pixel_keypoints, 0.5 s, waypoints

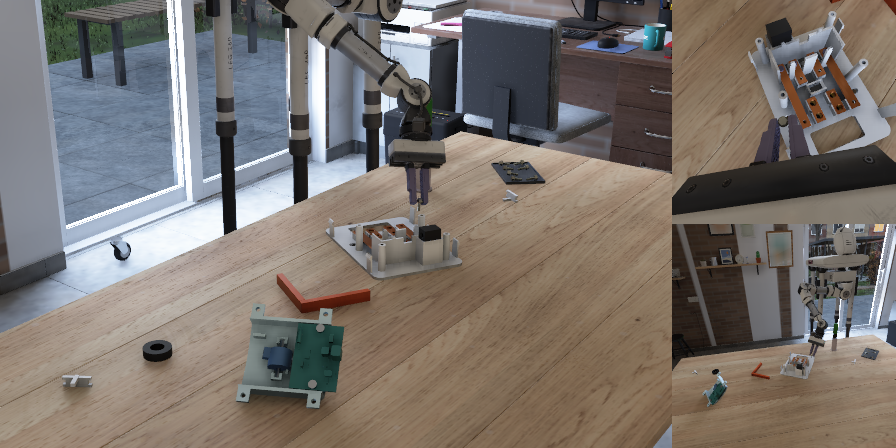R 171 -53 2010, 2 97 -24, -98 -3 -21, 13. Base. Camera 779, 0 -93 -37

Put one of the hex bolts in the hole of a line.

R560396504569477500560477503 B500500500
